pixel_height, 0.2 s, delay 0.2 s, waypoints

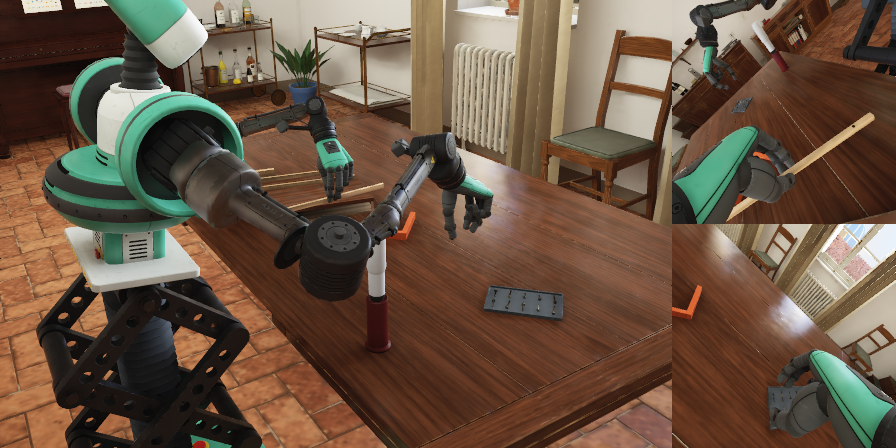R 223 553 1173, 0 100 1, 76 -1 65, 36, tips 14 21 124, 23 72 126, 6 72 126, -10 40 66, -21 39 59. L -39 612 1525, 0 100 -1, -40 1 92, 4, tips 15 -36 124, 24 -55 126, 7 -55 125, -10 -41 61, -22 -40 55. Base. Camera 706, -2 41 91, 100 4 0

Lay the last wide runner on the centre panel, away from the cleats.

R460227153500500500499t500500500i500500500m500500500r500500500l499500500 L316181097500512501496t500496499i500502500m499502500r500500500l501501501 B500500500
